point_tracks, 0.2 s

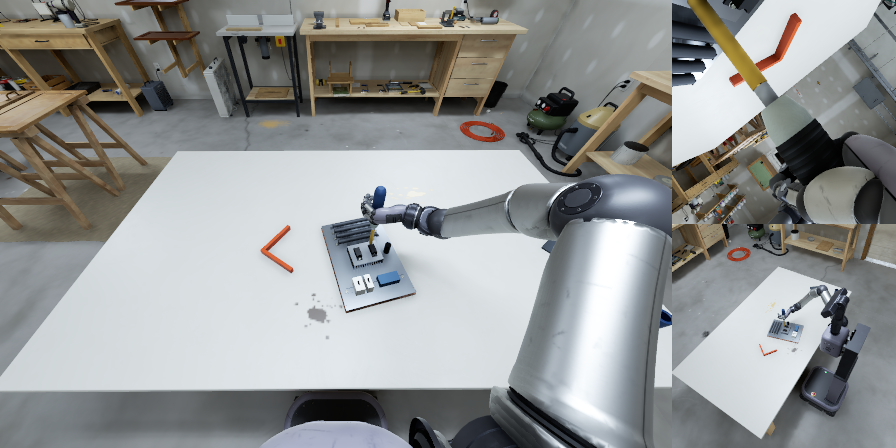R 97 -65 650, -38 -64 66, -90 42 -11, 0, tips 14 55 98, 17 61 105, 4 32 101, -10 44 100. Base. Head 0 50. Camera 1406, 0 -65 -76
0: (392.8, 228.2, 0.571)
1: (372.8, 198.6, 0.652)
2: (366.5, 201.5, 0.649)
3: (0.014, 0.055, 0.098)
4: (0.017, 0.061, 0.105)
5: (0.004, 0.032, 0.101)
6: (-0.010, 0.044, 0.100)
base: (0.000, 0.000, 0.000)
head: (-0.001, 0.866)

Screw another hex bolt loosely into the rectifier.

0: (392.7, 228.6, 0.572)
1: (372.7, 199.1, 0.653)
2: (366.4, 202.0, 0.651)
3: (0.016, 0.068, 0.090)
4: (0.017, 0.054, 0.103)
5: (0.005, 0.028, 0.099)
6: (-0.010, 0.044, 0.101)
